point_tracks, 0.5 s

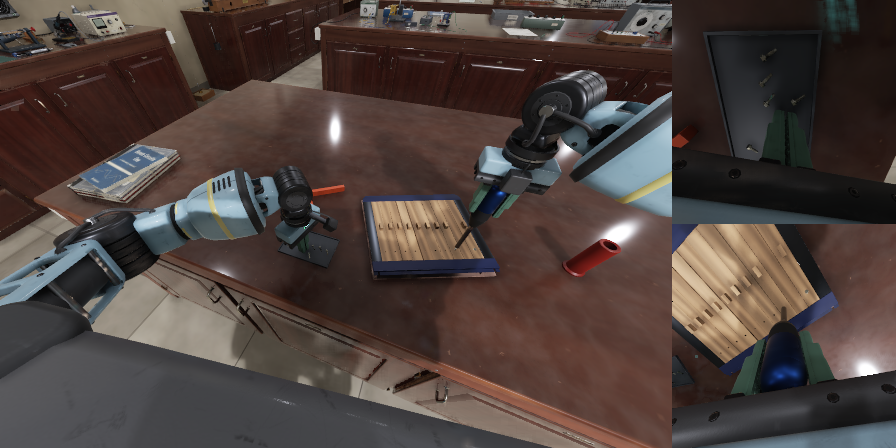R 315 -34 471, 0 65 76, 93 28 -23, 35. L -89 63 613, 0 65 76, -57 63 -53, 2. Base. Head 12 50. Camera 522, 0 -65 -76
0: (520.7, 157.4, 0.380)
1: (470.6, 203.6, 0.478)
2: (498.9, 210.4, 0.465)
10: (296.8, 216.7, 0.521)
11: (299.8, 248.7, 0.607)
12: (305.0, 243.2, 0.618)
base: (0.000, 0.000, 0.000)
head: (0.202, 0.866)

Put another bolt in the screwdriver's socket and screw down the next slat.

0: (521.8, 156.4, 0.379)
1: (473.9, 203.7, 0.475)
2: (497.2, 209.2, 0.465)
10: (295.9, 206.7, 0.498)
11: (299.9, 242.0, 0.583)
12: (305.2, 235.9, 0.596)
